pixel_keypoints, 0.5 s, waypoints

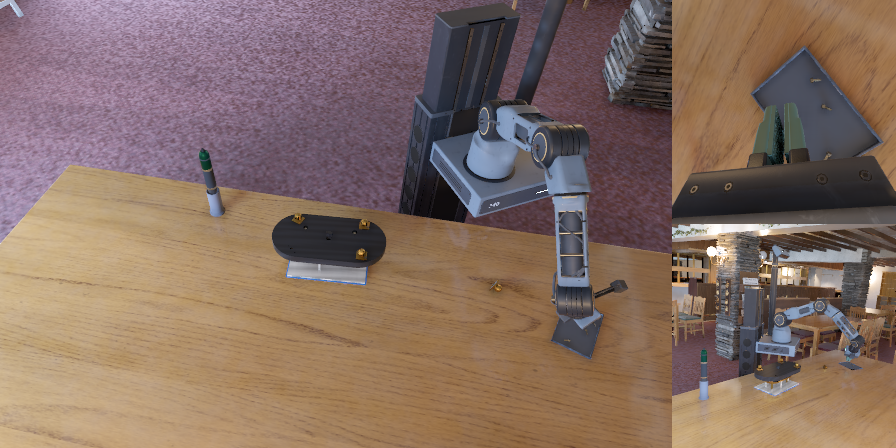R 606 214 1215, 47 26 84, 47 73 -49, 6. Base. Camera 1088, 1 -68 -73

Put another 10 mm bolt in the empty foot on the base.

R691617471704631460704642465 B500500500
